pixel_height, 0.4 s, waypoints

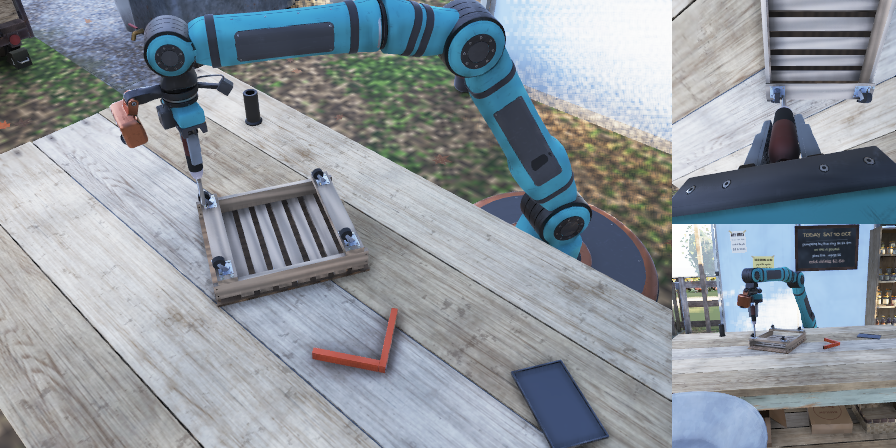R -292 678 943, 0 100 0, 51 0 -86, 30. Base. Camera 889, -1 68 73, 100 1 0

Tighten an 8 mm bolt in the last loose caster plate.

R193152208501500500470 B500500500
